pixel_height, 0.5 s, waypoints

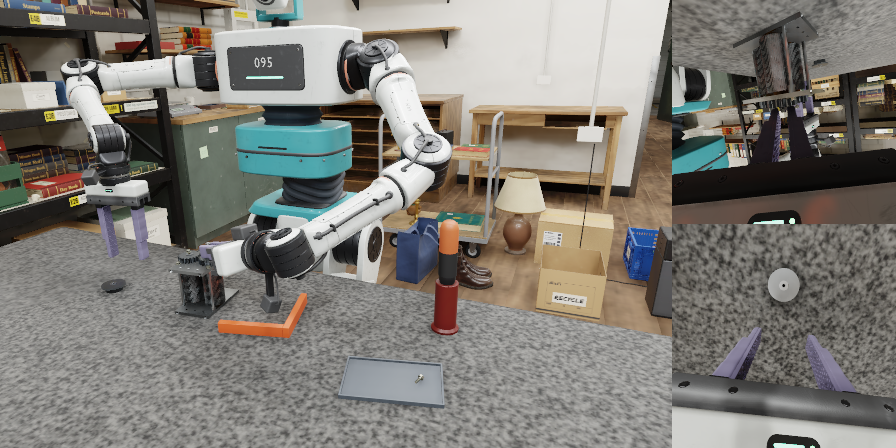R -487 395 1003, 0 100 0, -97 0 25, 70. L -247 329 837, -66 25 71, -73 0 -68, 12. Base. Camera 451, -1 32 95, 100 3 0

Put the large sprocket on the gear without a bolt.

R122258051500442500503 L229238151486500486509 B500500500
